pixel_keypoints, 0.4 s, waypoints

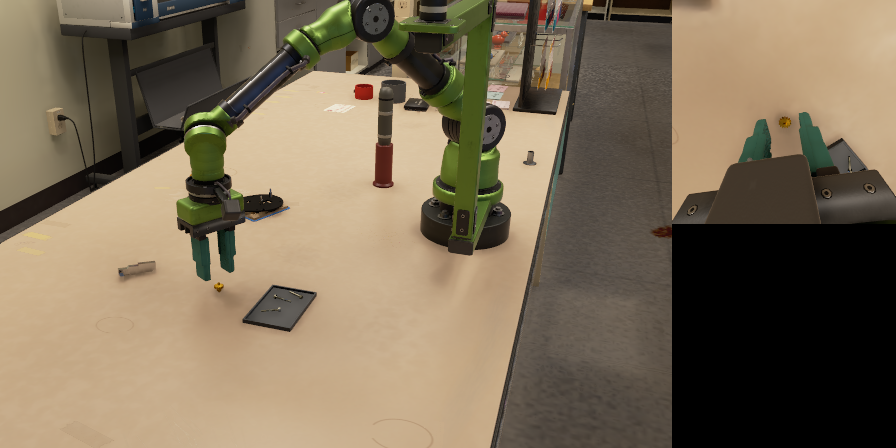R -195 70 1143, 0 92 40, 76 -26 60, 34. Camera 576, 0 -91 -41

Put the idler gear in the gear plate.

R375482507368590509392575507
